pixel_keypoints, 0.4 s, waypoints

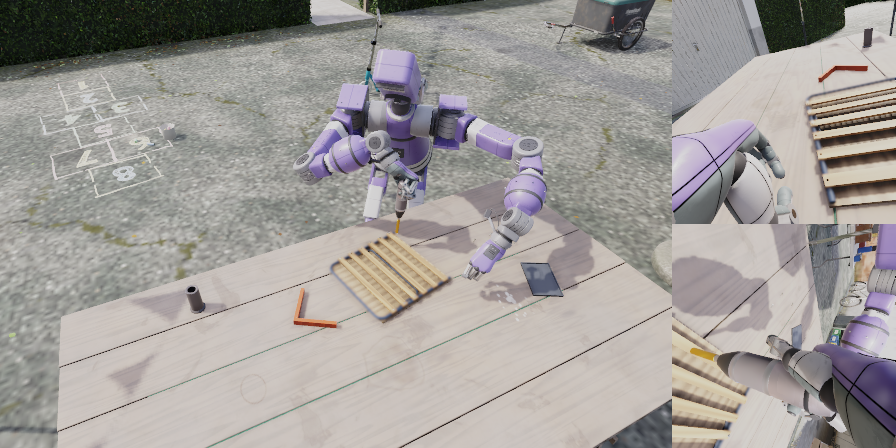R 223 -63 1372, -5 98 -18, 96 10 27, 0, tips 71 93 79, 21 35 82, 5 37 72, -12 43 47. L 416 156 1340, -24 61 76, 61 -51 60, 4, tips 18 -33 106, 18 -61 108, 6 -44 74, -10 -40 66. Base. Camera 1063, -1 -76 -64

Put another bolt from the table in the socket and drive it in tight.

R568417499564469500570470500t494503502i500499494m501501493r499503499 L648540500631567502626576498t500500500i500500500m500500500r500500500 B545443618
